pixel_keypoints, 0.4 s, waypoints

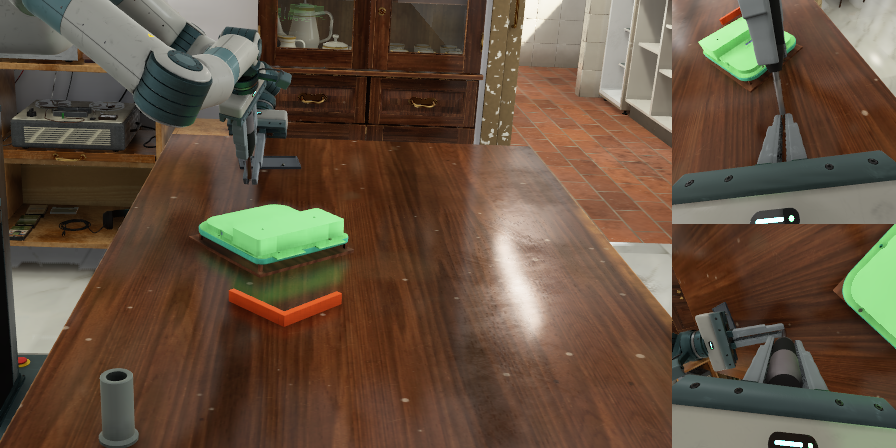R -186 -162 1995, -2 65 76, -33 71 -62, 35. L -185 -101 2084, -7 88 -47, -100 -6 4, 7. Base. Camera 654, 4 -94 -33

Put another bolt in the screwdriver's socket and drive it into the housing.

R407317500414371498406392501 L420367505407435505422437505 B500500500
